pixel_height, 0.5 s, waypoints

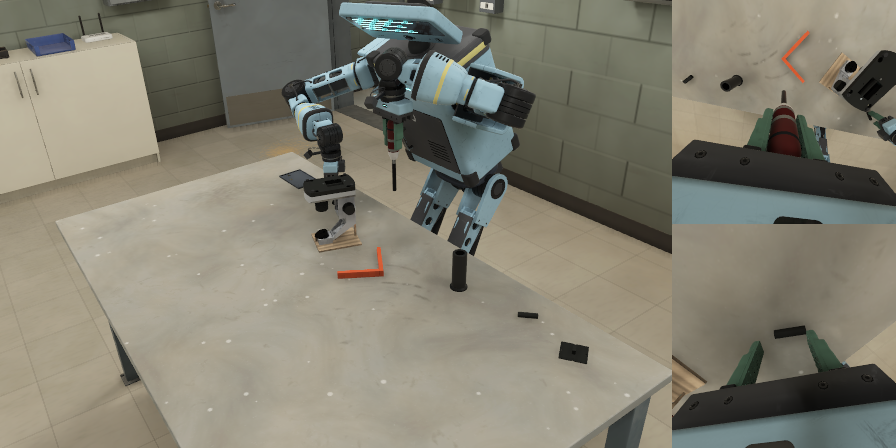R -65 936 1963, 0 100 -1, 10 1 100, 61. L 114 600 1533, 0 100 0, -55 0 84, 31. Base. Camera 983, -3 48 88, 100 6 0

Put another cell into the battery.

R334195023501507500497 L392141385500500500490 B500500500
